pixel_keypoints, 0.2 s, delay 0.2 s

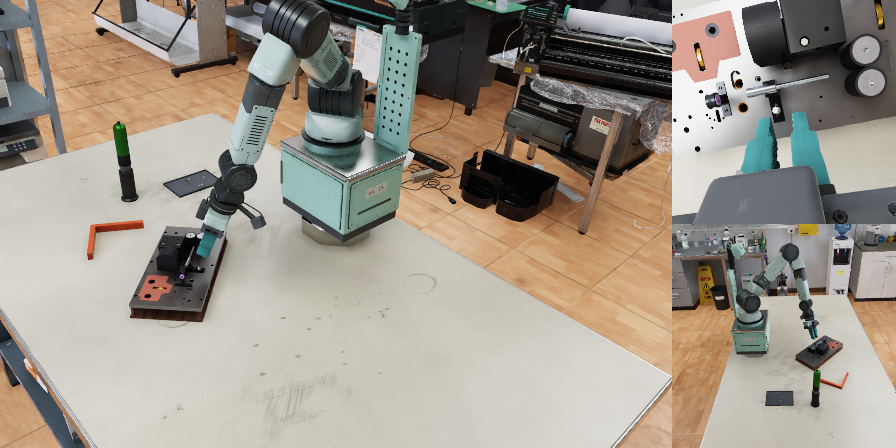R -299 54 1422, -41 75 51, 7 -54 84, 16. Camera 933, 5 -84 -54

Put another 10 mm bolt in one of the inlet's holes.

R355438522347508524354495527
